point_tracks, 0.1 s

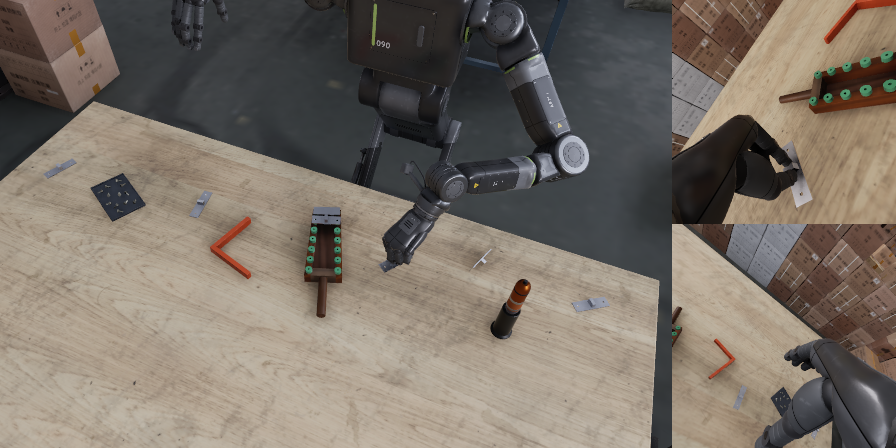R -268 -411 1127, -1 64 77, -40 71 -58, 96, tips 15 -12 123, 21 106 124, 4 106 125, -13 107 122, -28 104 102. L 140 78 1230, 1 67 74, 81 -43 39, 0, tips 15 -37 125, 16 -54 126, 6 -44 66, -10 -41 59, -21 -41 53. Base. Camera 1083, 1 -64 -77
0: (197.8, -27.4, 1.034)
1: (223.1, 16.1, 1.160)
2: (193.5, 43.1, 1.093)
3: (0.015, -0.012, 0.123)
4: (0.021, 0.106, 0.124)
5: (0.004, 0.106, 0.125)
6: (-0.013, 0.107, 0.122)
7: (-0.028, 0.104, 0.102)
10: (399.8, 221.8, 1.142)
11: (398.7, 254.9, 1.234)
12: (392.1, 258.9, 1.226)
13: (0.015, -0.037, 0.125)
14: (0.016, -0.054, 0.126)
15: (0.006, -0.044, 0.066)
16: (-0.010, -0.041, 0.059)
17: (-0.021, -0.041, 0.053)
base: (0.000, 0.000, 0.000)

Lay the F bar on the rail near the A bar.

0: (197.7, -27.4, 1.034)
1: (223.1, 16.1, 1.161)
2: (193.4, 43.1, 1.093)
10: (378.2, 210.5, 1.155)
11: (379.1, 245.7, 1.244)
12: (371.7, 248.5, 1.238)
13: (0.016, -0.044, 0.123)
14: (0.017, -0.046, 0.123)
15: (0.006, -0.045, 0.066)
17: (-0.021, -0.040, 0.054)
